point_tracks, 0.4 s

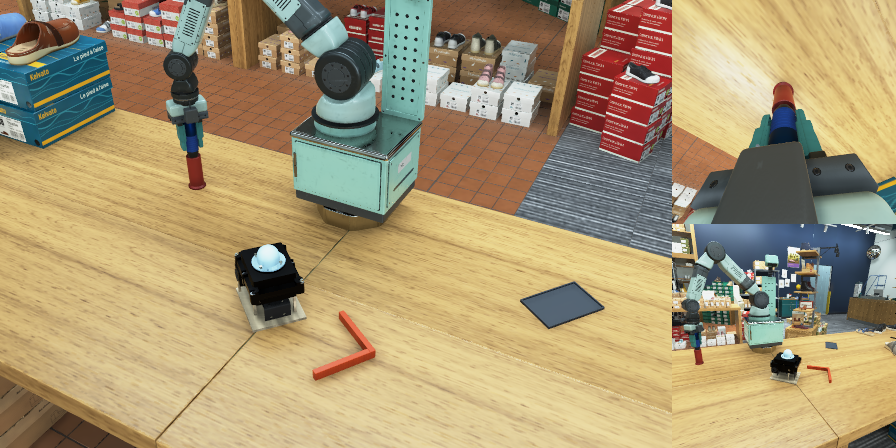R -383 -214 1799, 0 83 56, -90 25 -37, 33. Camera 973, 0 -82 -57
0: (185.1, 100.1, 1.732)
1: (200.3, 140.1, 1.809)
2: (180.7, 144.2, 1.789)

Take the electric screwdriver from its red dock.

0: (183.8, 87.8, 1.714)
1: (193.4, 129.9, 1.785)
2: (185.9, 131.5, 1.778)
